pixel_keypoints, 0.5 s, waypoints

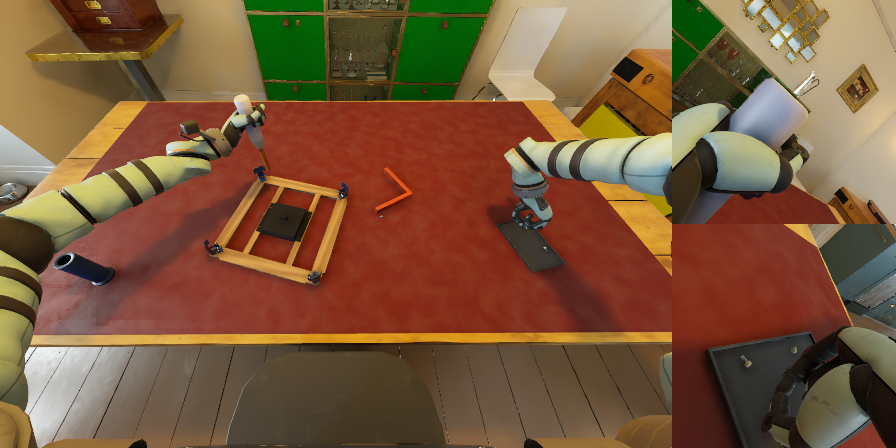R 503 2 614, -1 55 84, 68 62 -40, 0, tips 15 34 90, 16 45 91, 6 38 52. L -149 -246 512, 99 -10 -4, 6 88 -48, 0, tips 31 -55 86, 16 -29 61, 5 -28 60. Base. Head 0 46. Camera 541, 0 -55 -84

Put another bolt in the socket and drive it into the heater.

R701455464652493460657502462t500504498i501496498m500500500 L415366439466374397467364397t497494497i501492484m500490487 B500500500 E499500
